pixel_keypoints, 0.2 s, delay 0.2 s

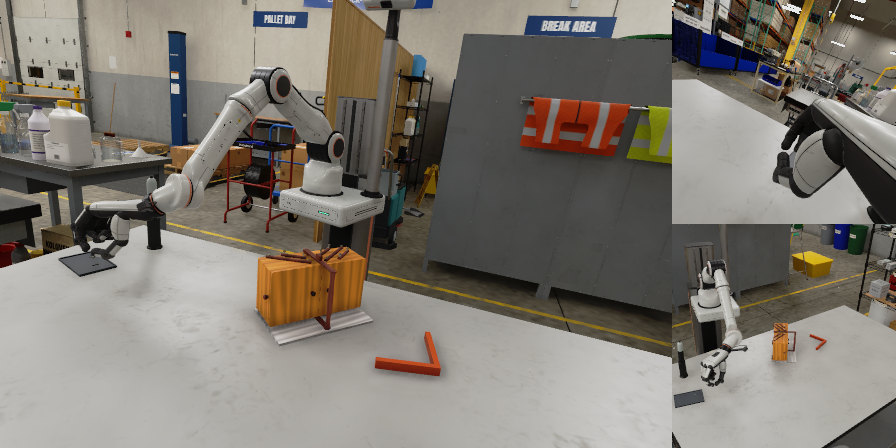R -630 77 974, -49 87 6, -87 -49 6, 0, tips 24 53 154, 26 81 157, 9 62 105, -14 57 94, -30 55 84. Base. Camera 503, 10 -95 -30

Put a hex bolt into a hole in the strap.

R277488540265552545259544554t500500500i500500500m500500499r500500500l500500500 B500500500
